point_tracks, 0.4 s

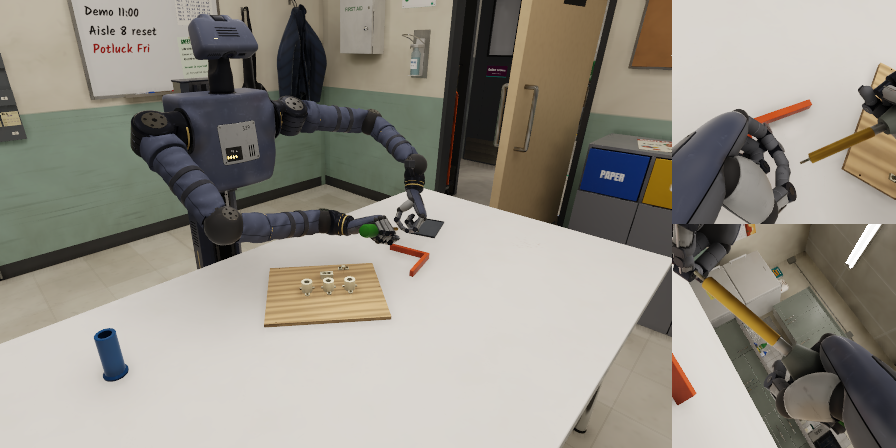R 161 63 1126, 62 73 -28, 69 -68 -24, 0, tips 37 65 102, 19 34 73, 6 33 73, -9 29 70, -21 28 68. L 198 19 1275, -65 76 6, -69 -62 38, 0, tips 18 -42 105, 19 -53 108, 7 -44 67, -10 -41 59, -21 -40 54. Camera 624, 0 -91 -41
0: (365.4, 214.3, 1.159)
1: (390.8, 248.2, 1.128)
2: (396.0, 243.4, 1.123)
3: (0.037, 0.065, 0.102)
4: (0.019, 0.034, 0.073)
5: (0.006, 0.033, 0.073)
6: (-0.009, 0.029, 0.070)
7: (-0.021, 0.028, 0.068)
10: (423.7, 199.8, 1.268)
11: (396.0, 227.1, 1.279)
12: (400.7, 231.0, 1.271)
13: (0.018, -0.042, 0.105)
14: (0.019, -0.053, 0.108)
15: (0.007, -0.044, 0.067)
16: (-0.010, -0.041, 0.059)
17: (-0.021, -0.040, 0.054)

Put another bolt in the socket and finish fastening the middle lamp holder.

0: (361.7, 212.9, 1.148)
1: (386.3, 247.5, 1.114)
2: (391.8, 242.7, 1.110)
3: (0.034, 0.071, 0.098)
4: (0.021, 0.044, 0.057)
5: (0.005, 0.042, 0.055)
6: (-0.011, 0.040, 0.049)
7: (-0.022, 0.039, 0.047)
10: (423.5, 200.0, 1.268)
11: (395.8, 227.2, 1.279)
12: (400.5, 231.2, 1.271)
14: (0.019, -0.051, 0.107)
16: (-0.010, -0.041, 0.060)
17: (-0.021, -0.040, 0.055)
